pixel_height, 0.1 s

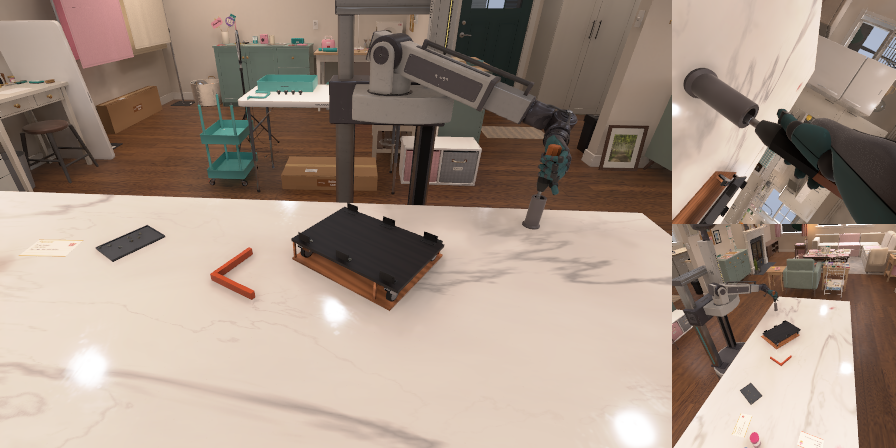R 533 406 924, -90 28 -35, 40 16 -90, 0, tips 63 97 78, 21 53 94, 5 43 87, -11 38 81, -29 50 85. Base. Camera 573, 0 52 86, 100 1 0

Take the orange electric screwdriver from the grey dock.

R536163197500500500500t501498502i501497496m500498495r500499495l500499498
